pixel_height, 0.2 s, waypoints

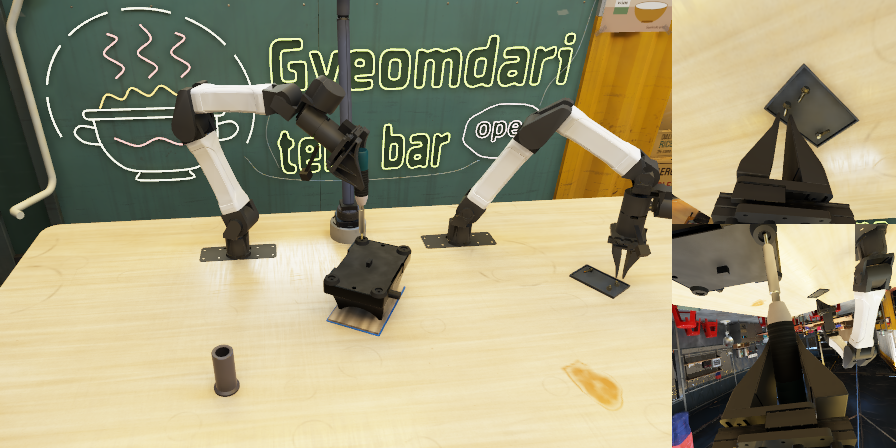R 60 505 1075, 78 55 -29, 34 1 94, 32. L 686 725 1046, 3 100 -3, -92 4 40, 11. Camera 761, 0 49 87, 100 -1 0

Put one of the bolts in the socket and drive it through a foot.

R361182256500500500490
